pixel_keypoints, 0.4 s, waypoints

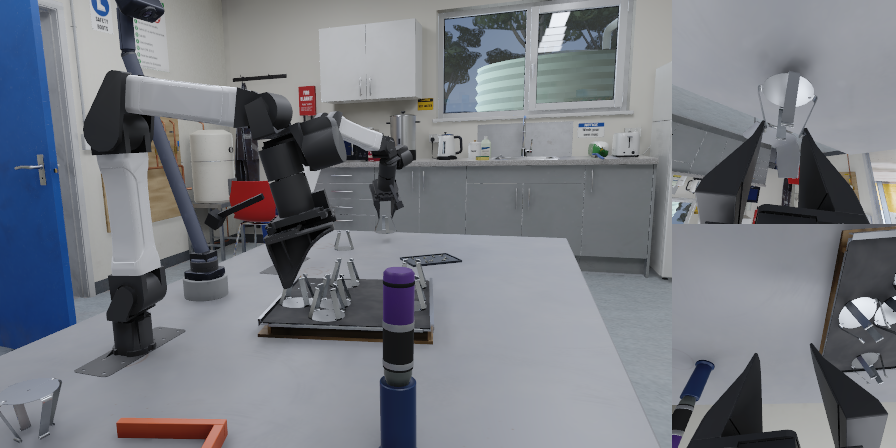R -74 79 768, 29 95 15, 4 -17 99, 57. L 169 -30 1701, -2 74 67, -99 5 -9, 43. Camera 344, -3 -99 -16

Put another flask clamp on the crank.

R379469439387601427416579428 L550439499540481498555481498
